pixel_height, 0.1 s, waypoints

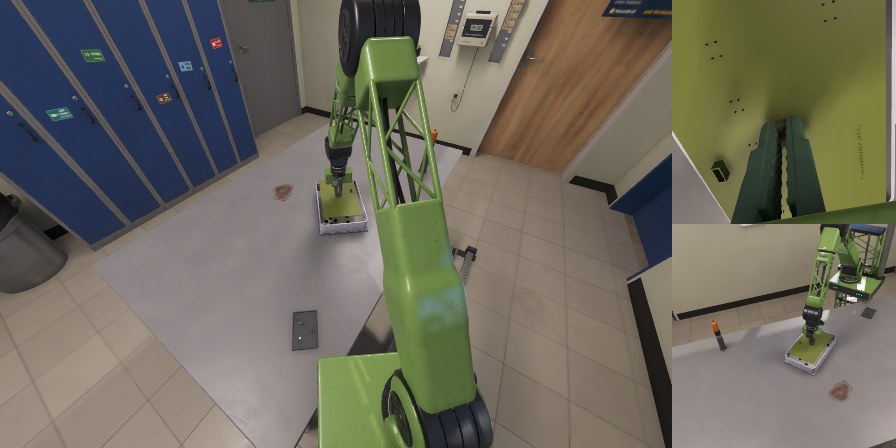R 10 668 822, 1 100 0, -99 1 -11, 7. Base. Head -4 46. Camera 745, 0 72 70, 100 0 0

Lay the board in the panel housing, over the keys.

R337197072499499500493 B500500500
